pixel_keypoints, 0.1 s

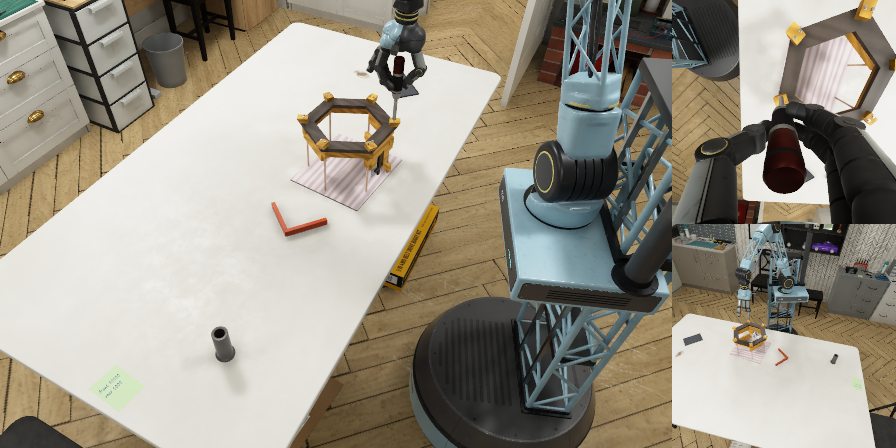R 175 -406 1486, -3 67 74, -91 -32 26, 15, tips 0 -23 174, 30 11 175, 0 15 177, -30 95 176. Base. Camera 1154, 0 -68 -73

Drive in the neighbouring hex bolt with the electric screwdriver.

R566227502564287503557285500t500519492i500488495m500480492r500500500 B500500500
